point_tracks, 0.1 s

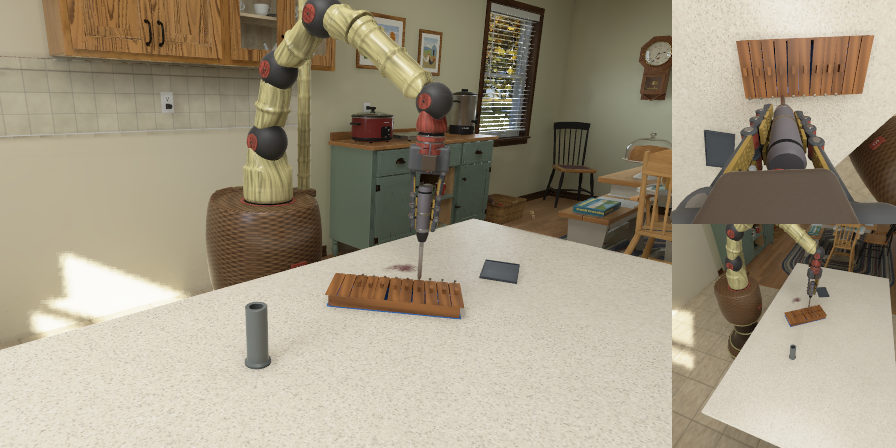R 210 -8 1127, -3 96 29, -98 -8 16, 32. Base. Camera 474, 2 -96 -27
0: (426.9, 170.0, 1.092)
1: (433.3, 220.4, 1.123)
2: (411.5, 218.6, 1.131)
base: (0.000, 0.000, 0.000)

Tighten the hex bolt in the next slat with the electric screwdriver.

0: (426.9, 170.0, 1.091)
1: (426.6, 219.8, 1.124)
2: (418.1, 219.1, 1.127)
